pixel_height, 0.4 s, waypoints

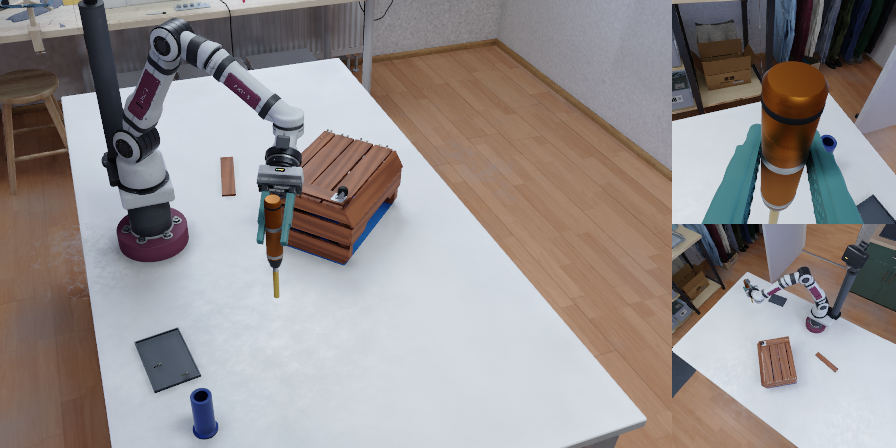R -99 814 1018, -8 46 -88, -100 0 9, 31. Camera 1144, 1 61 79, 100 -2 0

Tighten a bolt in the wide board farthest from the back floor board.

R315188350501478500470
